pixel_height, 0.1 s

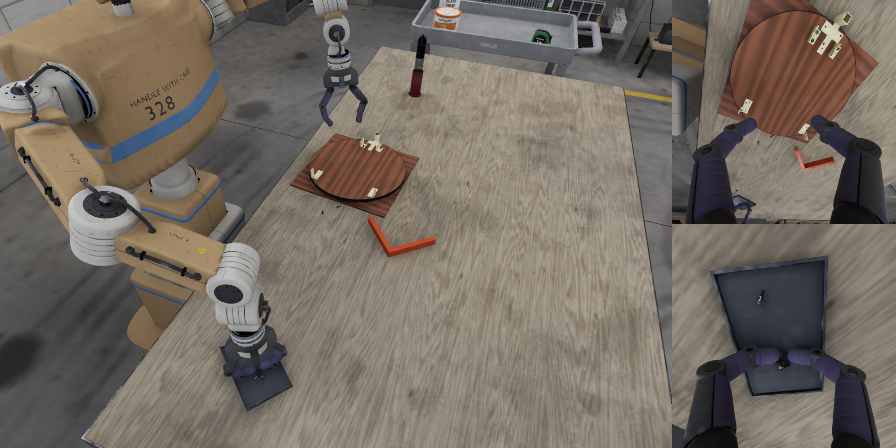R -148 823 394, 0 100 0, 93 -1 37, 8, tips 0 -13 129, 0 11 130. L 29 653 1050, 10 98 -14, 99 -9 9, 64, tips 0 40 146, 0 -40 146. Base. Camera 824, 1 71 70, 100 -1 0

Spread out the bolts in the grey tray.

R258365000500500500496t500501500i500497499 L343118171500500500501t500501500 B500500500
